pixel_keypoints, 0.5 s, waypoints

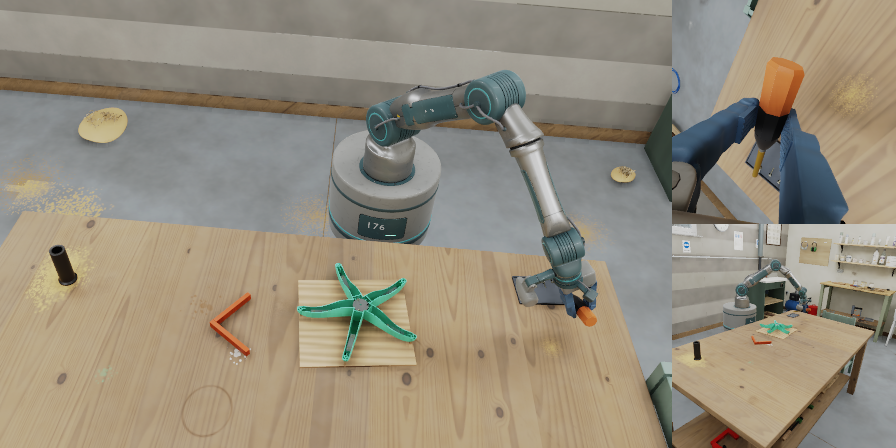R 607 220 1557, 35 67 65, -92 39 9, 31. Base. Camera 1283, 6 -71 -70

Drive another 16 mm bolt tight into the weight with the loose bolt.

R744582496757609501746625497 B500500500
